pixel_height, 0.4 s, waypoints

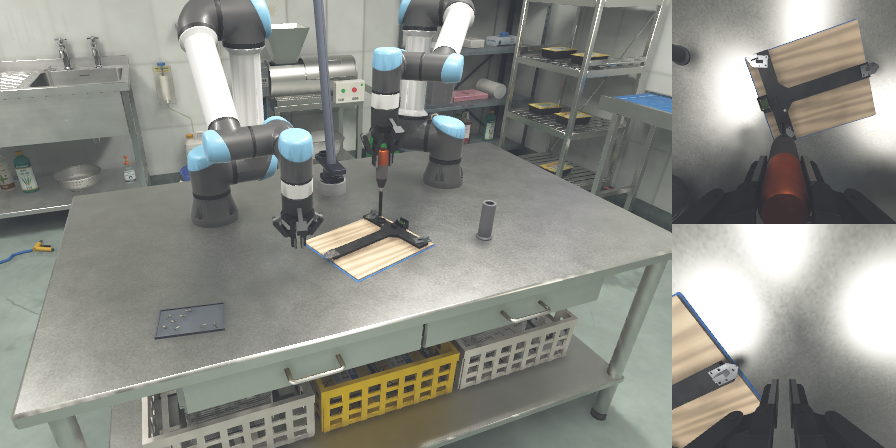R -97 613 1048, -3 99 16, -98 0 -18, 11. L 134 478 1279, 0 100 0, -94 0 -35, 35. Camera 700, 0 48 88, 100 0 0

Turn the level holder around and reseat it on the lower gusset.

R246266074508528500500 L382157223500500500465
